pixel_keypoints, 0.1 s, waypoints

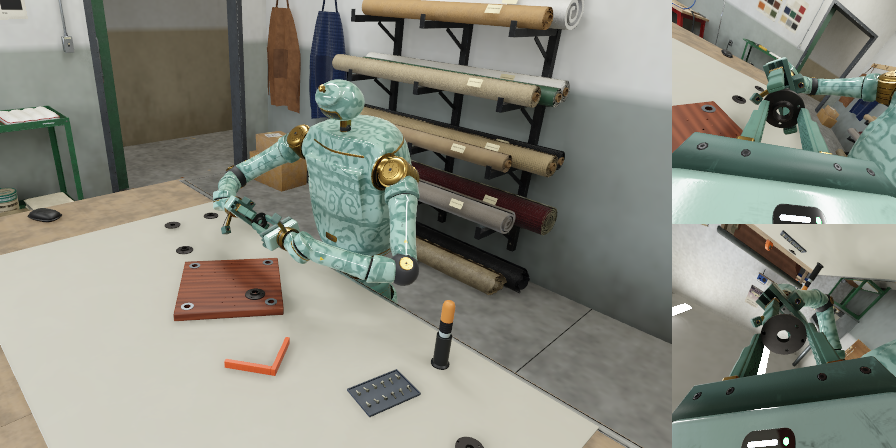R -243 -10 1589, 66 33 -68, 51 47 72, 59. L -230 -4 1574, -66 -34 67, 74 -48 47, 41. Base. Camera 863, 4 -91 -42

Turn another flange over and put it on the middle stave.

R402476500415486502429501497 L448517500429494494423499506 B500499500
